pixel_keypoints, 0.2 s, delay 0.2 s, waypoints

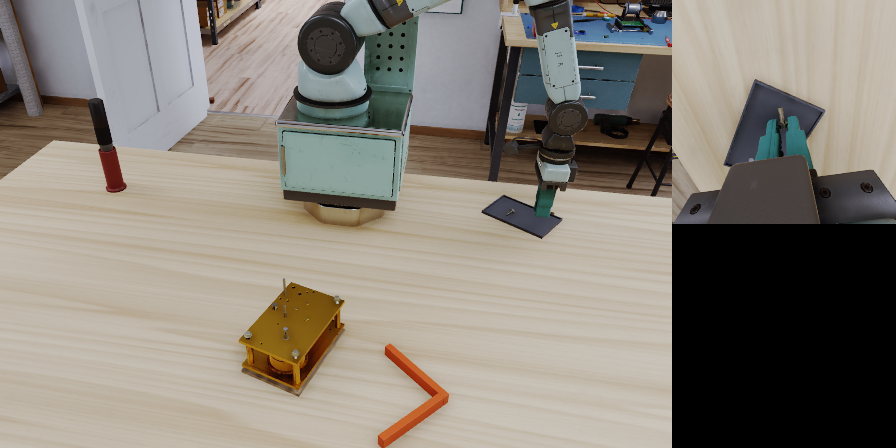R 444 -33 1252, 0 83 56, -14 56 -82, 11. Camera 719, 0 -83 -56

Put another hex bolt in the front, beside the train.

R709399481698470479699478485
